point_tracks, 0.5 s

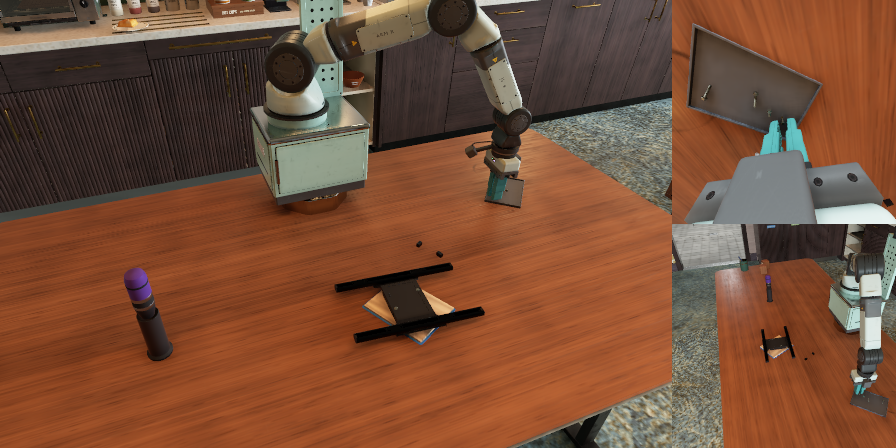R 436 -84 1326, 1 81 59, 22 58 -79, 11. Camera 1505, -1 -80 -59
0: (502.4, 153.4, 1.255)
1: (491.0, 189.4, 1.339)
2: (496.5, 195.4, 1.314)

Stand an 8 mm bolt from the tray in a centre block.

0: (502.2, 154.3, 1.257)
1: (491.1, 190.4, 1.339)
2: (496.0, 195.9, 1.317)
